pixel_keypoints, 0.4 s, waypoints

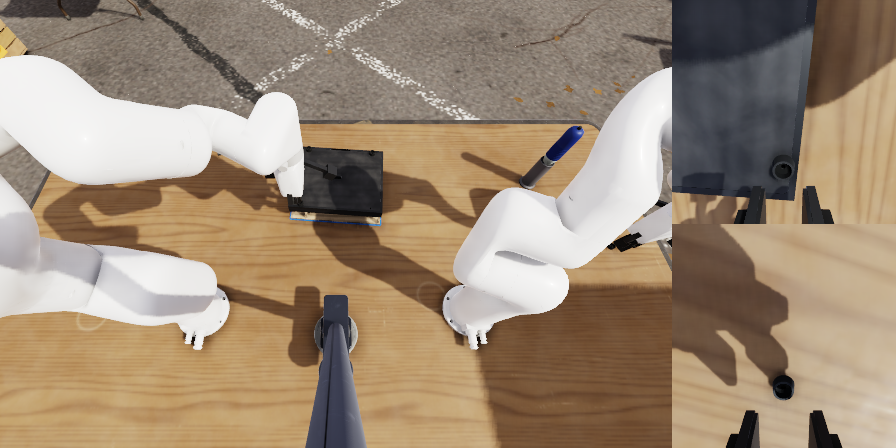R 761 44 793, 0 45 89, 96 -26 13, 30. L -105 -81 784, 1 45 89, 0 89 -45, 22. Head 0 63. Camera 788, 0 -45 -89

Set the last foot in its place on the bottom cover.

R836493505 L450405498456459498457439498 E499500
